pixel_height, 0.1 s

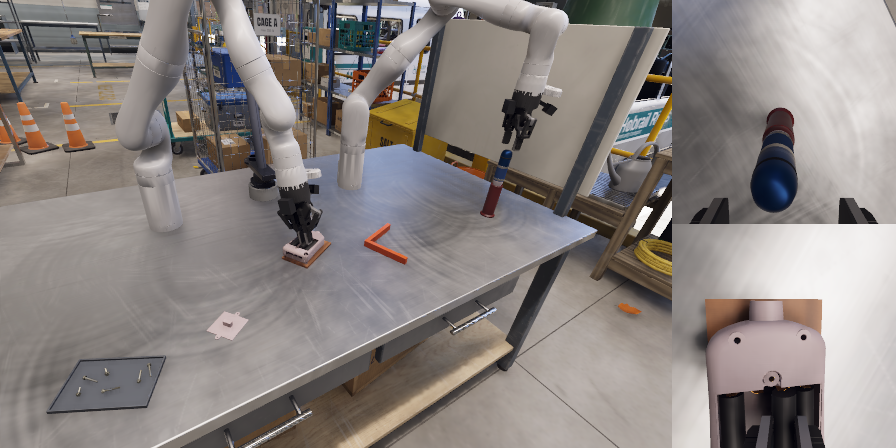R -56 494 757, 22 97 -12, 86 -25 -45, 12. L 559 289 1027, 0 100 0, 3 0 -100, 63. Camera 554, 3 52 86, 100 -6 0

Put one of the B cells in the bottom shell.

R304234059500500500496
